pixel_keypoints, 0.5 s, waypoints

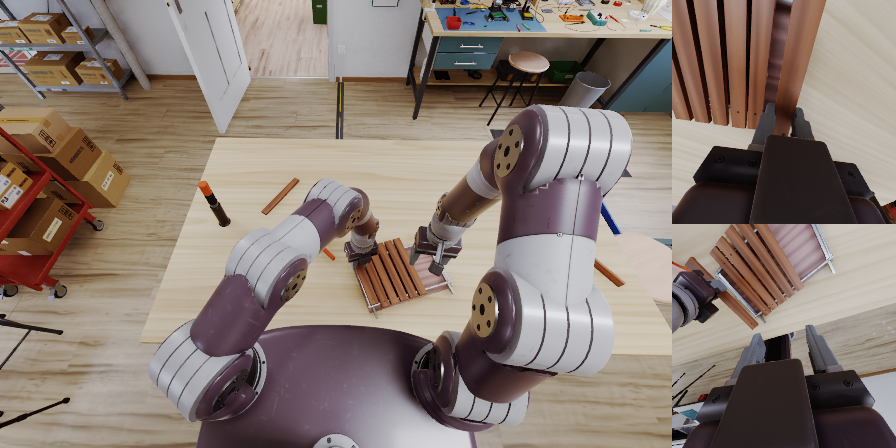R 235 96 740, 0 55 83, 99 13 -9, 60. L 76 131 952, -1 57 82, -95 25 -18, 26. Base. Camera 1723, 0 -55 -83

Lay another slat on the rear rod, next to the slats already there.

R603518500 L523535523516564522526559520 B500500500
